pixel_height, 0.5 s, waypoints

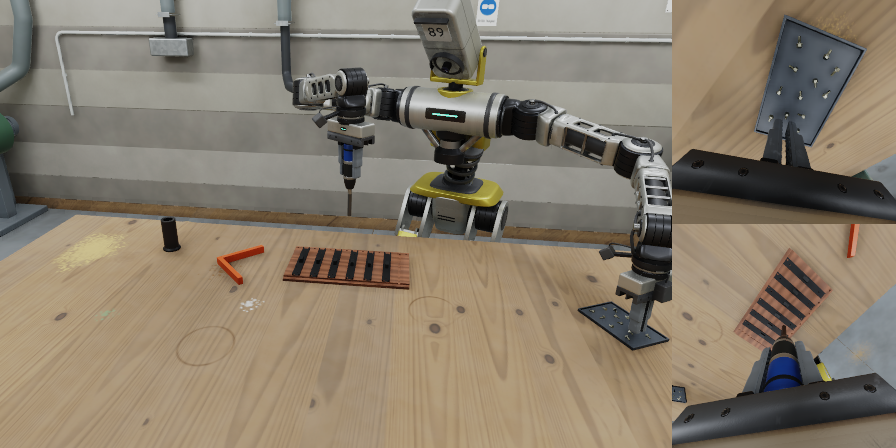R 36 365 1145, 0 100 0, -70 0 71, 32. L 617 592 837, 3 100 -5, 92 0 40, 7. Base. Camera 623, 0 40 91, 100 -1 0

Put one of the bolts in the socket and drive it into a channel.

R349170258500500500490 L637328021500493500502 B500500500
